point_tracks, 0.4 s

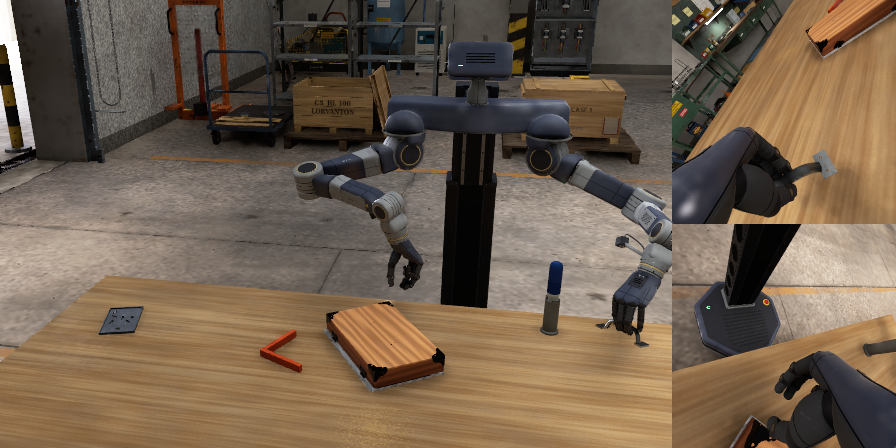R 176 167 1941, -27 95 13, 86 18 48, 28, tips 15 25 124, 24 68 126, 6 68 125, -10 40 66, -21 39 59. L 692 244 1658, 1 93 36, 82 -22 54, 1, tips 15 -36 124, 21 -53 126, 4 -52 125, -13 -60 121, -28 -48 109. Base. Camera 946, -1 -93 -35
0: (409.4, 241.9, 1.925)
1: (390.3, 281.1, 1.930)
2: (404.1, 283.4, 1.953)
3: (0.015, 0.025, 0.124)
4: (0.024, 0.068, 0.126)
5: (0.006, 0.068, 0.125)
6: (-0.010, 0.040, 0.066)
7: (-0.021, 0.039, 0.059)
10: (629.0, 279.3, 1.615)
11: (624.6, 323.1, 1.663)
12: (619.5, 325.6, 1.652)
13: (0.015, -0.036, 0.124)
14: (0.021, -0.053, 0.126)
15: (0.004, -0.052, 0.125)
16: (-0.013, -0.060, 0.121)
17: (-0.028, -0.048, 0.109)
base: (0.000, 0.000, 0.000)

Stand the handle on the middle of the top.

0: (410.3, 241.7, 1.925)
1: (391.1, 280.8, 1.929)
2: (405.0, 283.2, 1.952)
4: (0.024, 0.069, 0.126)
7: (-0.021, 0.040, 0.059)
10: (630.1, 279.6, 1.615)
11: (625.5, 323.4, 1.663)
12: (620.6, 325.8, 1.653)
13: (0.016, -0.041, 0.123)
14: (0.020, -0.050, 0.124)
15: (0.004, -0.051, 0.125)
16: (-0.013, -0.059, 0.121)
base: (0.002, -0.014, -0.027)
